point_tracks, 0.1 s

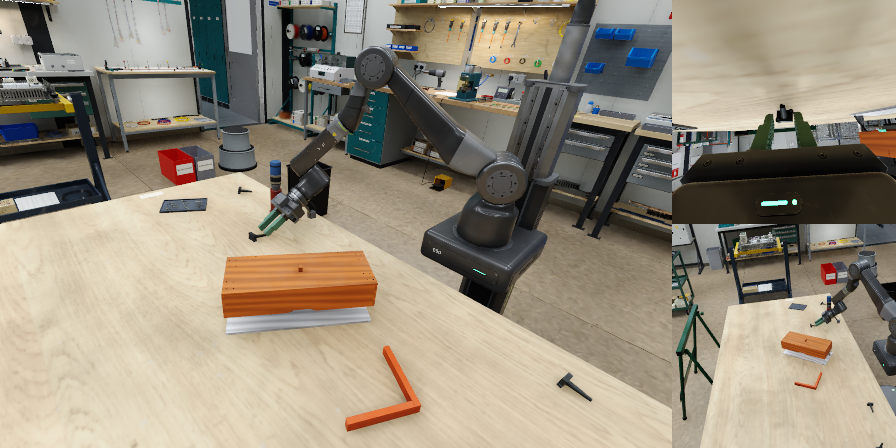R -218 15 1046, -69 70 -19, 61 41 -68, 28. Base. Camera 552, 7 -88 -48
0: (292.1, 201.3, 1.069)
1: (260.7, 224.8, 1.063)
2: (268.0, 231.4, 1.030)
base: (0.000, 0.000, 0.000)

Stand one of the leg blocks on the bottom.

0: (291.8, 203.0, 1.072)
1: (260.5, 226.5, 1.066)
2: (267.9, 233.2, 1.033)
